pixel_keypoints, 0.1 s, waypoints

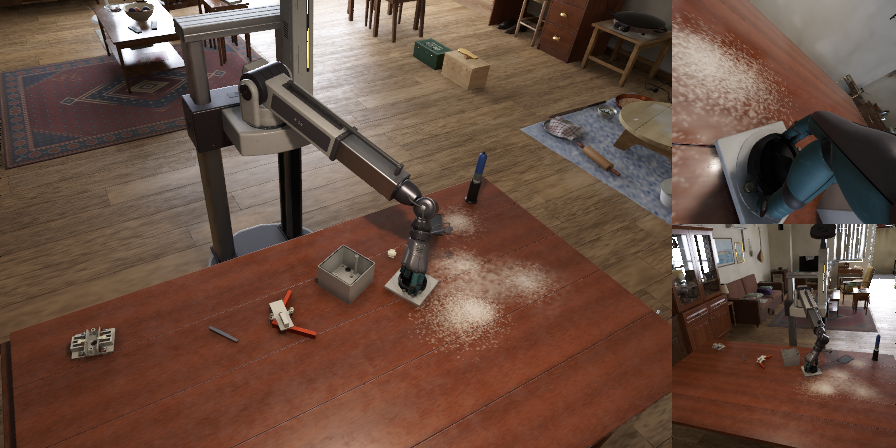R 239 174 1524, -16 72 67, -12 66 -74, 82, tips 15 -3 122, 24 94 122, 7 94 124, -8 29 64, -17 31 56. Base. Camera 1919, 3 -75 -66

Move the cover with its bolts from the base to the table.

R586544502576568498575599505t502537498i498480501m500489500r500500499l501499502 B500500500
